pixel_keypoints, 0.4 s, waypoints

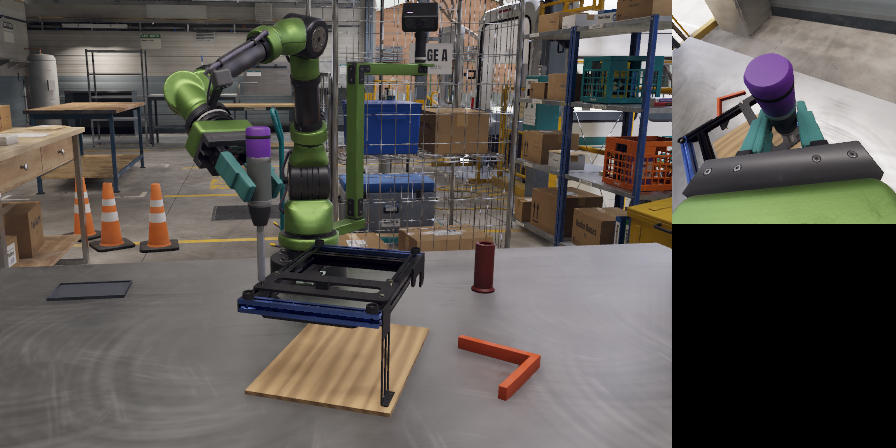R -104 -50 877, 57 68 -46, -71 13 -69, 36. Camera 431, 0 -97 -22

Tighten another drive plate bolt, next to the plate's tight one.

R381371501437449499410455506
